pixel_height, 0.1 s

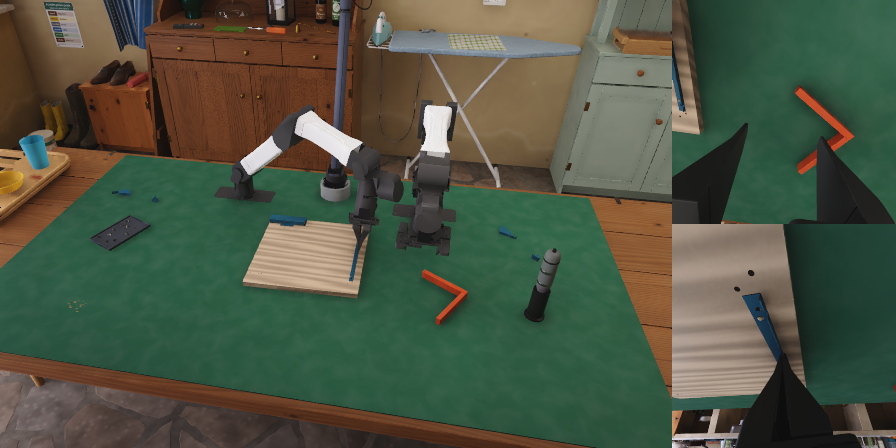R 68 888 1143, -15 86 -48, 98 9 -15, 0. L 219 803 1024, -3 100 -1, 98 3 -21, 75. Camera 916, 0 58 82, 100 0 0

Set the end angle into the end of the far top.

R359245028500500500511 L420247113
